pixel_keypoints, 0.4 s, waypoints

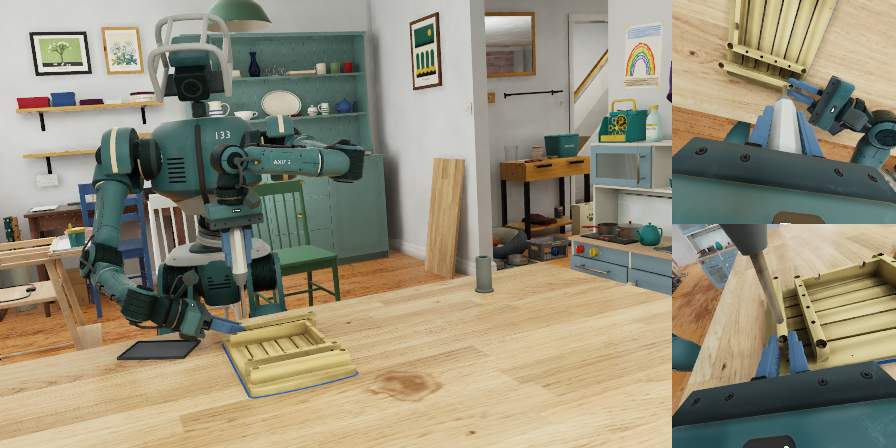R -210 223 1273, 88 30 37, 34 14 -93, 13. L -205 72 1253, 6 97 22, -91 14 -39, 30. Base. Camera 447, -8 -98 -16

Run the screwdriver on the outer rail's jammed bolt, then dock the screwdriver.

R347634500401652495402657505 L397462499397547504406545495 B500500500
